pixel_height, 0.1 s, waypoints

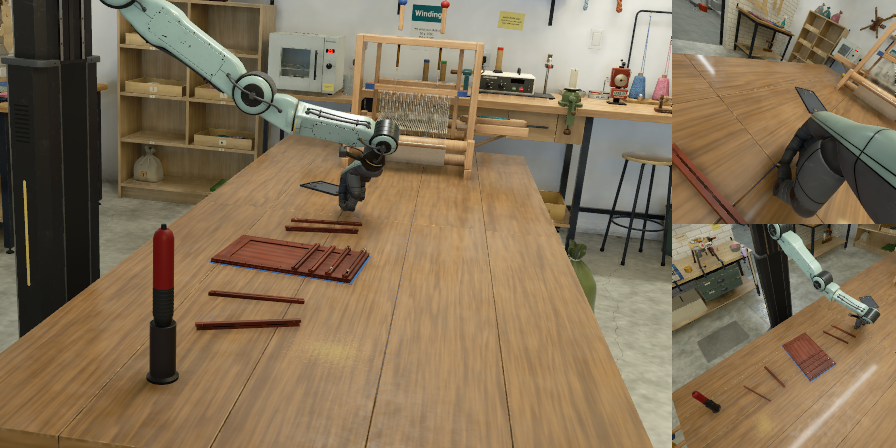R 63 551 2048, -15 99 -6, -24 2 97, 0, tips 23 46 128, 25 67 130, 8 53 82, -13 49 72. Base. Camera 566, 2 28 96, 100 -7 0

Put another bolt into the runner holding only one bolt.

R345209020503501493501t500500499i500499499m500500501r500500500 B501500500
